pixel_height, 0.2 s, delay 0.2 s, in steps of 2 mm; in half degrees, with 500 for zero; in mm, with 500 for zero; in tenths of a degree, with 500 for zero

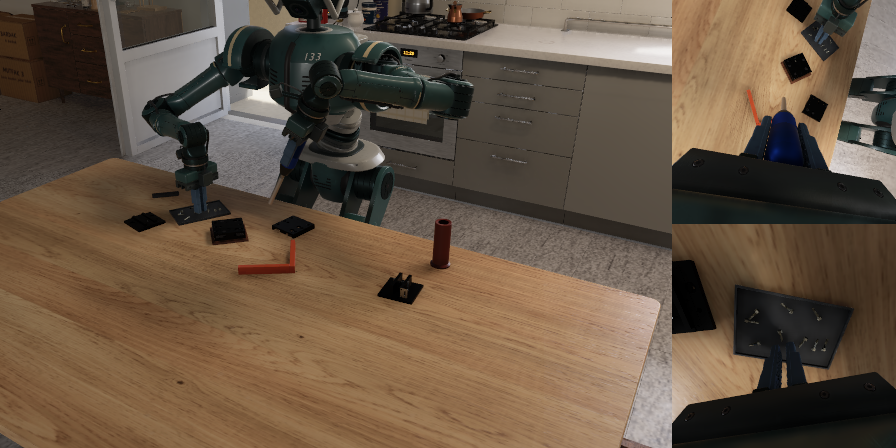R -375 763 1627, 0 100 0, 61 0 79, 8. L -102 517 1370, -38 89 26, 43 -8 90, 35. Base. Camera 1551, 0 45 89, 100 0 0

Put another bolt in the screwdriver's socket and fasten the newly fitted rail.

R198207393500500500501 L290155518500500500465
